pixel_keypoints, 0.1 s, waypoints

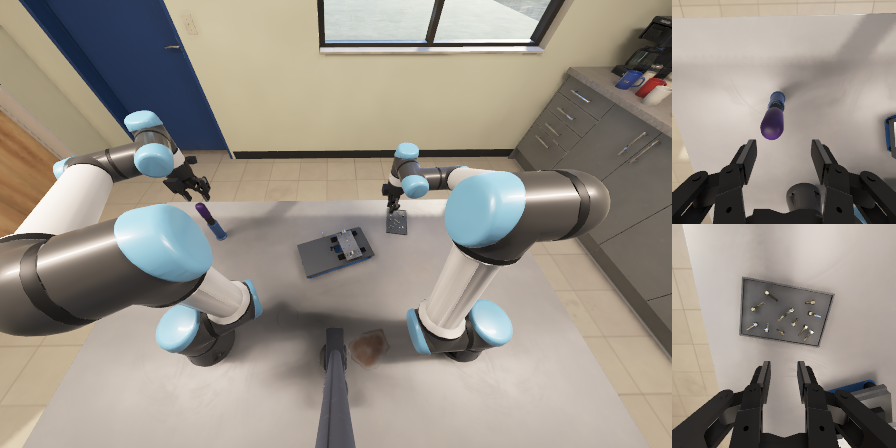R 243 -78 990, 0 60 80, 2 80 -60, 31. L -507 -100 815, 1 61 80, 100 0 -1, 61. Camera 1616, 0 -60 -80

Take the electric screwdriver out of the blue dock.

R559442501553466500554479500 L339417502369456503347457501
